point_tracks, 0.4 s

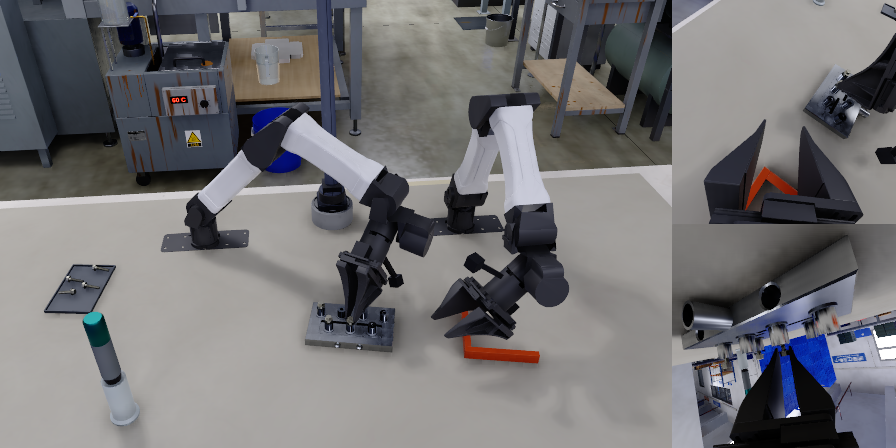R 32 171 1138, -42 86 -30, 85 25 -46, 14. L 188 173 1058, -71 69 16, -34 -53 77, 45. Camera 847, -1 -81 -58
0: (377.4, 258.0, 1.174)
1: (344.3, 311.2, 1.146)
2: (359.7, 317.0, 1.131)
10: (494.5, 275.8, 1.039)
11: (434.1, 310.3, 1.084)
12: (452.2, 335.0, 1.033)

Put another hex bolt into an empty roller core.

0: (377.1, 258.9, 1.173)
1: (344.5, 312.4, 1.144)
2: (358.5, 317.7, 1.130)
